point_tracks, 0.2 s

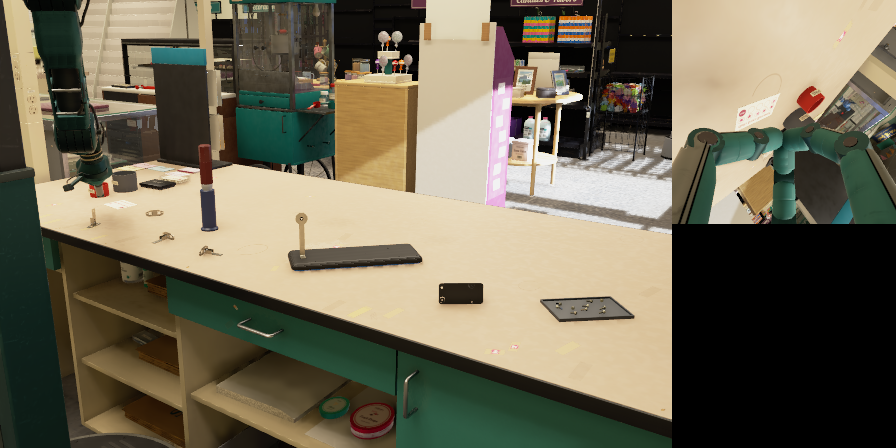R -700 -118 1979, -25 34 91, -33 -91 24, 0, tips 0 -10 146, 6 3 146, -6 3 146. Base. Camera 543, -1 -96 -28
0: (92.9, 165.8, 1.870)
1: (96.6, 185.8, 1.976)
2: (94.9, 179.7, 1.981)
3: (0.000, -0.010, 0.146)
4: (0.006, 0.003, 0.146)
5: (-0.006, 0.003, 0.146)
base: (0.000, 0.000, 0.000)

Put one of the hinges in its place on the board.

0: (93.2, 166.6, 1.871)
1: (100.7, 189.4, 1.977)
2: (101.1, 176.0, 1.990)
3: (0.000, -0.022, 0.153)
4: (0.019, 0.011, 0.153)
5: (-0.019, 0.011, 0.153)
